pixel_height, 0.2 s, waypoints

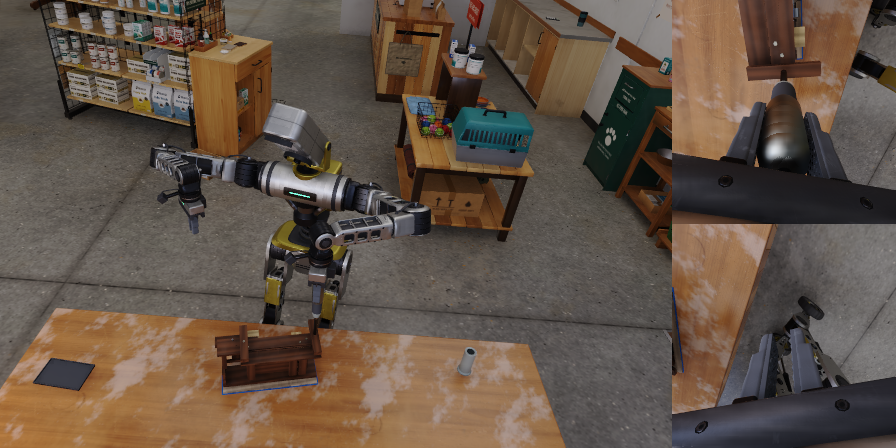R -398 993 1301, 0 100 0, -55 0 83, 14. L 22 994 1028, 0 100 -1, 12 1 99, 34. Base. Camera 1346, 4 58 81, 100 -8 0

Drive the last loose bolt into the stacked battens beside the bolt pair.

R193227352 L317293348501500500490 B500500500
